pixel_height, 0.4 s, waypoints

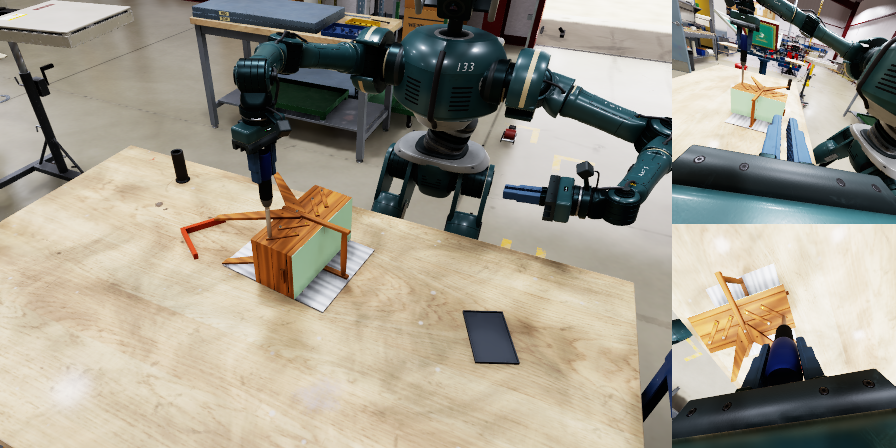R -148 524 854, 1 100 -2, -59 -1 -81, 35. L 379 555 838, -90 13 43, 43 0 90, 9. Base. Camera 860, 1 61 79, 100 -1 0

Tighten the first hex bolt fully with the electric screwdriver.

R261169342502500500467 L508191305500500500501 B500500500
